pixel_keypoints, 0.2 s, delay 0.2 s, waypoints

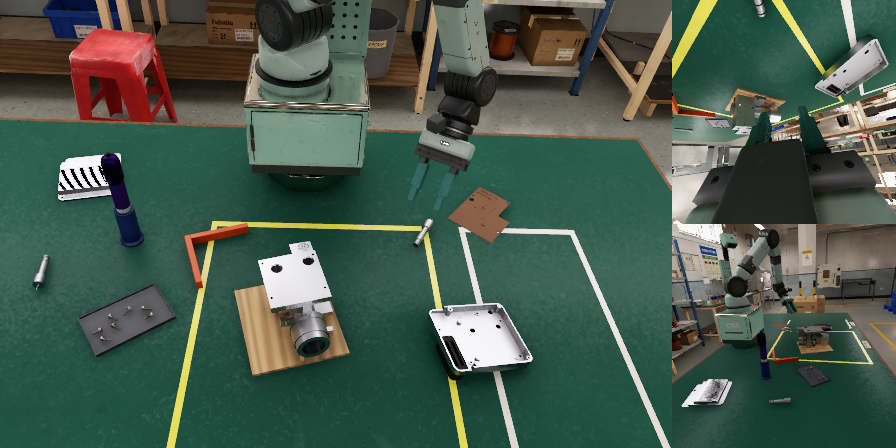R 168 -45 1059, -33 93 16, 88 37 -30, 40. Camera 869, 5 -72 -70

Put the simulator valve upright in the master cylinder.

R623373610586444584613460585
